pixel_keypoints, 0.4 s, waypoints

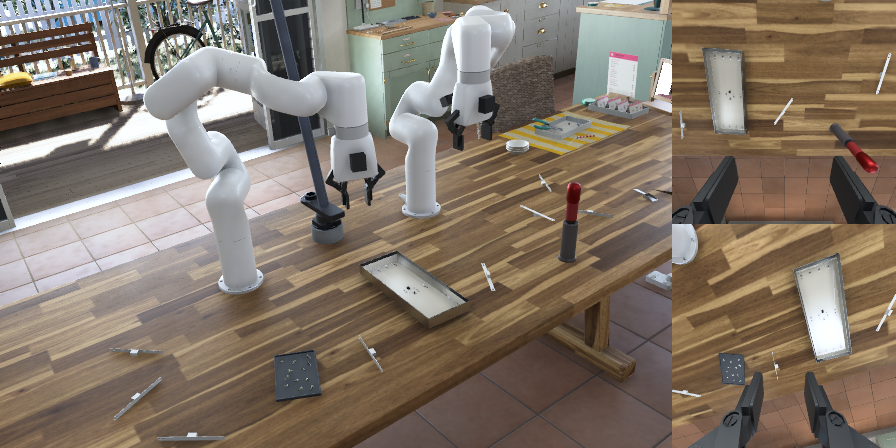R 48 -64 1439, 9 89 44, 97 -17 15, 43. L 341 -211 1546, 9 88 46, 83 -32 46, 89. Camera 920, -8 -88 -46

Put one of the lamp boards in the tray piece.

R513411502508484508529485488 L635303500
